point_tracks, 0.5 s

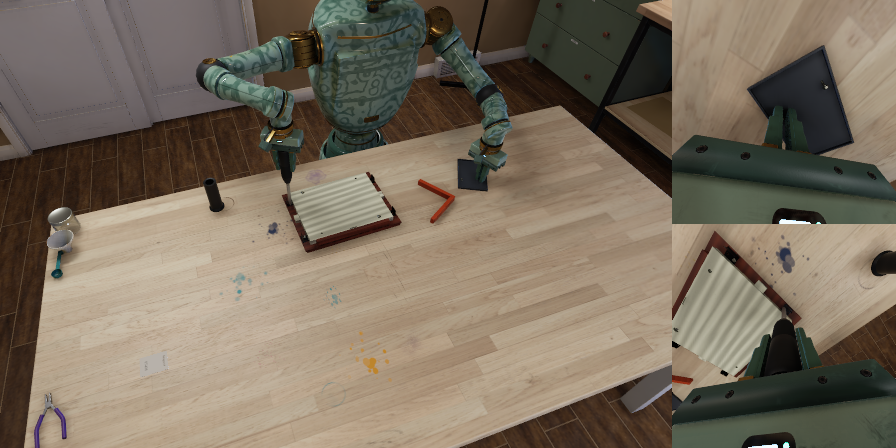R -147 -170 1310, 1 67 74, -98 -14 15, 33. L 484 -157 1496, 1 67 75, -63 -57 52, 6. Base. Camera 1030, -1 -67 -74
0: (280.5, 131.1, 1.221)
1: (293.5, 166.1, 1.306)
2: (276.1, 163.8, 1.314)
10: (488.4, 147.7, 1.407)
11: (476.6, 174.1, 1.503)
12: (482.8, 178.2, 1.490)
base: (0.000, 0.000, 0.000)

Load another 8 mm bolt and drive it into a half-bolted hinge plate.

0: (281.2, 132.8, 1.225)
1: (288.6, 166.8, 1.313)
2: (282.1, 165.9, 1.316)
10: (488.4, 147.8, 1.408)
11: (477.3, 174.7, 1.502)
12: (482.1, 177.8, 1.492)
